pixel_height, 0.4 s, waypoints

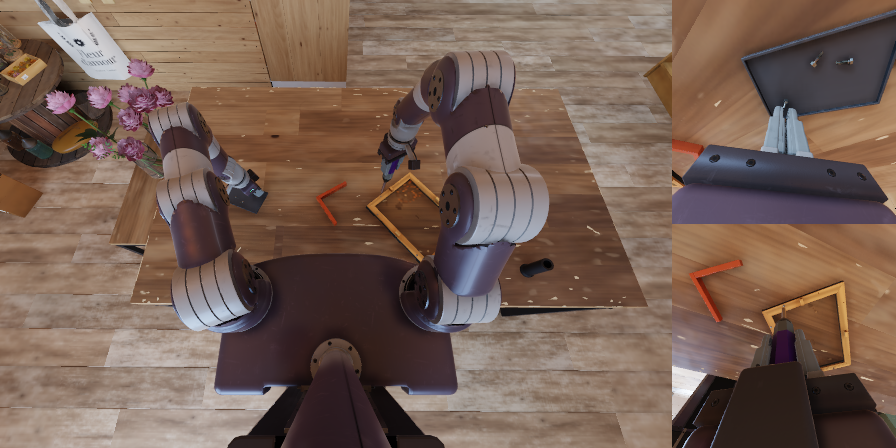R 170 701 475, -1 100 0, 87 1 50, 31. L -294 883 488, 19 97 16, -66 0 75, 6. Base. Head 0 68. Camera 912, 0 93 37, 100 0 0

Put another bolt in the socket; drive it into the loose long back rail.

R389166212500500500469 L259192017500501500502 B500500500
